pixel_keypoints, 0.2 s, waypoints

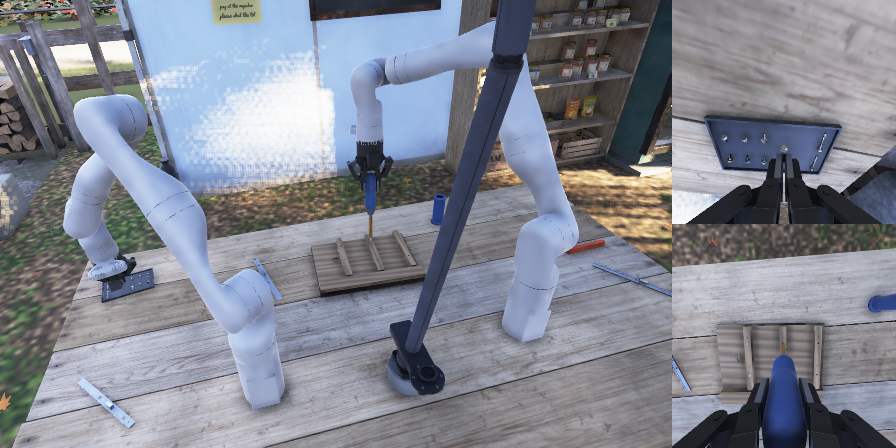R 102 -119 1219, 6 83 56, 99 -14 10, 32. L -644 163 1222, -14 58 80, -87 31 -37, 2. Camera 1596, -5 -83 -56

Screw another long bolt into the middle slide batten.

R533381499527439500540437499 L270542494280575496285573493
